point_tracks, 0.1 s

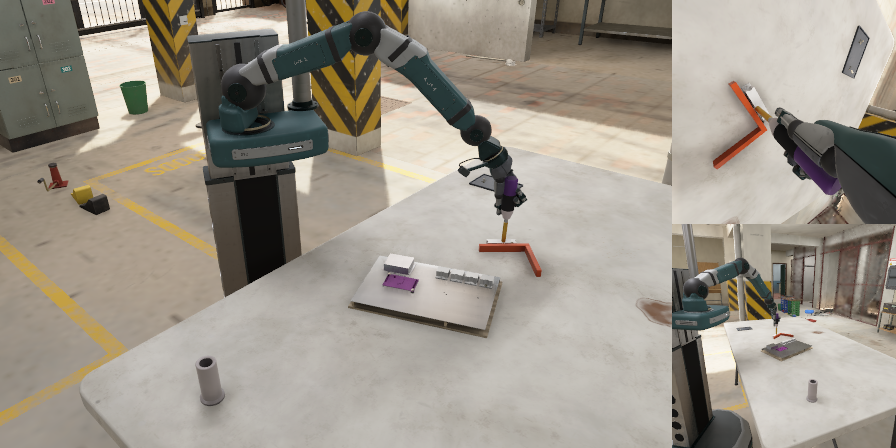R 482 -41 1442, 52 78 -35, 36 17 92, 0, tips 71 93 78, 22 50 86, 5 41 73. Base. Camera 815, -4 -88 -48
0: (495.9, 171.3, 1.483)
1: (524.9, 206.0, 1.433)
2: (525.3, 207.5, 1.451)
3: (0.071, 0.093, 0.078)
4: (0.022, 0.050, 0.086)
5: (0.005, 0.041, 0.073)
base: (0.000, 0.000, 0.000)

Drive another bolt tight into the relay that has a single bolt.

0: (494.1, 172.1, 1.481)
1: (523.4, 206.7, 1.430)
2: (523.8, 208.2, 1.449)
3: (0.064, 0.096, 0.080)
4: (0.022, 0.048, 0.080)
5: (0.005, 0.042, 0.066)
